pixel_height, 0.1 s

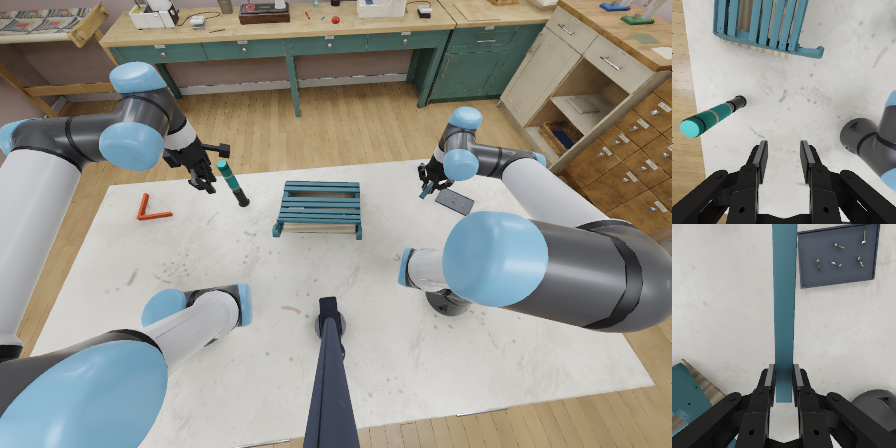R 341 678 547, 0 100 0, 76 0 -65, 18. L -359 517 436, 0 100 0, 21 0 -98, 36. Camera 847, 0 87 50, 100 0 0

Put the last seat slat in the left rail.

R414182168500509501482 L208181330500500500500
